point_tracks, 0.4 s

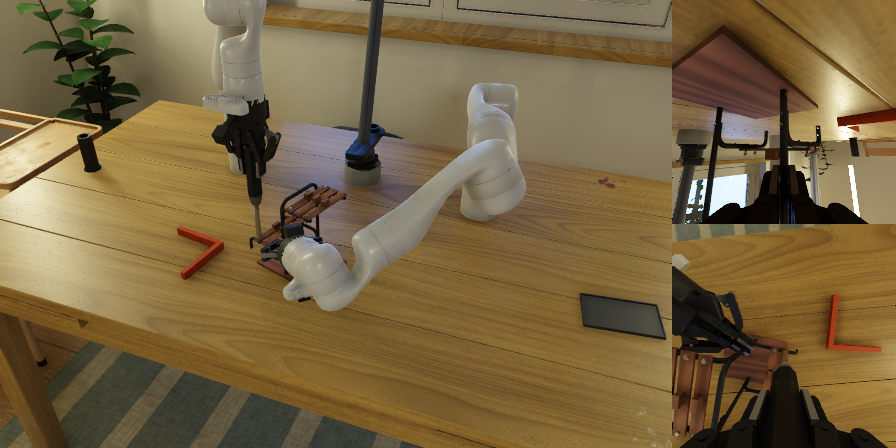R -168 -120 1174, 1 83 56, -89 -24 38, 30. L -104 40 1213, -29 -14 95, -95 19 -27, 6. Camera 814, -1 -82 -57
0: (245.1, 106.7, 1.107)
1: (261.8, 165.6, 1.165)
2: (240.6, 160.5, 1.184)
10: (298.2, 253.6, 1.099)
11: (278.4, 243.8, 1.209)
12: (290.7, 241.3, 1.216)

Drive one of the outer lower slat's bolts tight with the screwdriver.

0: (245.5, 110.6, 1.111)
1: (260.0, 168.5, 1.171)
2: (243.0, 164.4, 1.186)
10: (299.1, 256.1, 1.104)
11: (280.8, 246.4, 1.215)
12: (290.1, 244.5, 1.220)
